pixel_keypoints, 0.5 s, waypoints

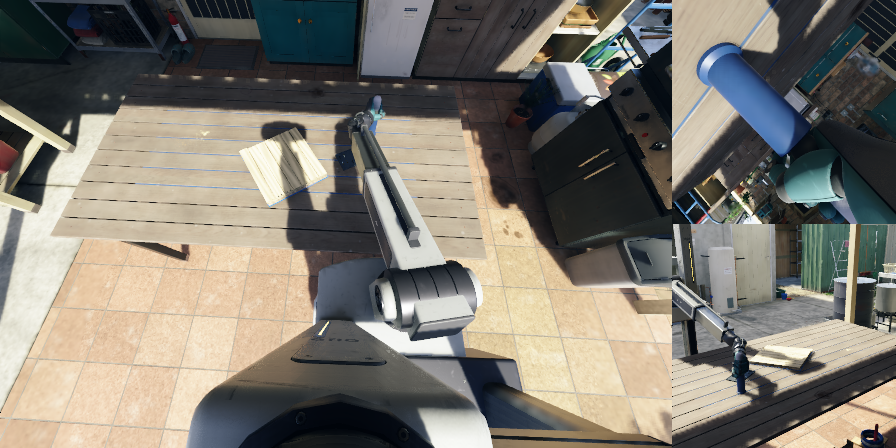R 233 -523 1015, 94 -30 18, -35 -77 53, 0, tips 35 65 102, 18 32 75, 5 29 74, -8 26 68, -20 27 69. Base. Camera 884, 0 -36 -93

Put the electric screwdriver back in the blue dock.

R526337507550330508548327507t498502499i500500499m500500500r499501489l502500483 B500500500
